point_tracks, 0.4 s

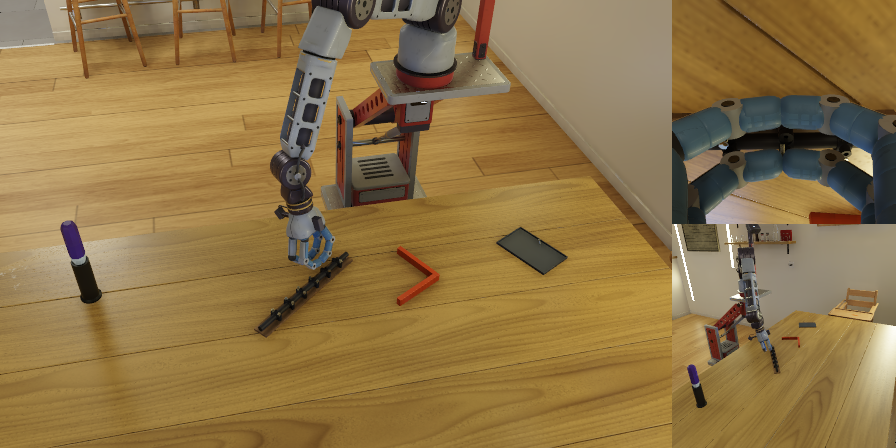R -49 92 1589, 21 85 49, 62 -50 61, 0, tips 18 -6 129, 18 4 129, -18 6 130, -18 -8 130. Base. Camera 1125, 1 -76 -64
0: (303.0, 218.8, 1.530)
1: (311.9, 263.7, 1.583)
2: (317.2, 259.3, 1.595)
3: (0.018, -0.006, 0.129)
4: (0.018, 0.004, 0.129)
5: (-0.018, 0.006, 0.130)
6: (-0.018, -0.008, 0.130)
base: (0.000, 0.000, 0.000)

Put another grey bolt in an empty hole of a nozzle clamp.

0: (303.9, 220.8, 1.536)
1: (312.7, 265.5, 1.588)
2: (318.0, 261.0, 1.600)
3: (0.018, 0.007, 0.119)
4: (0.018, -0.016, 0.113)
5: (-0.018, -0.015, 0.113)
6: (-0.018, 0.014, 0.114)
